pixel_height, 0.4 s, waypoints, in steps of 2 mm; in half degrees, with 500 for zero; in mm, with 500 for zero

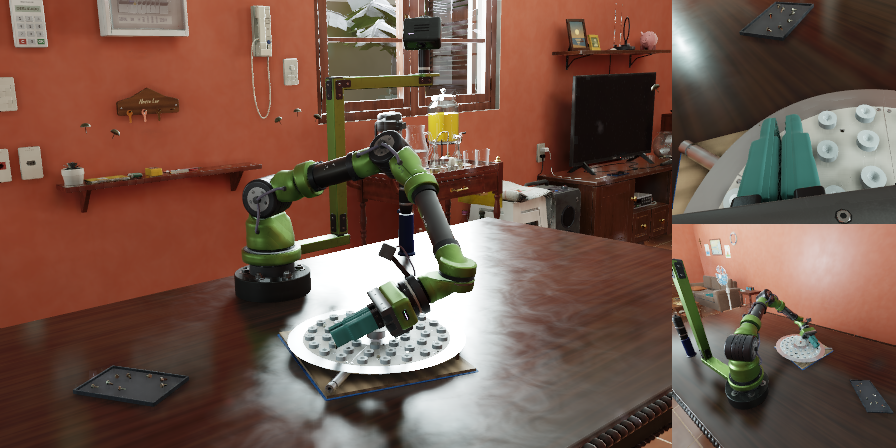R -8 414 1056, -90 40 -16, -19 -4 98, 6. Camera 1228, -1 21 98, 100 3 0

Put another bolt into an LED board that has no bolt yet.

R339337403500500500494
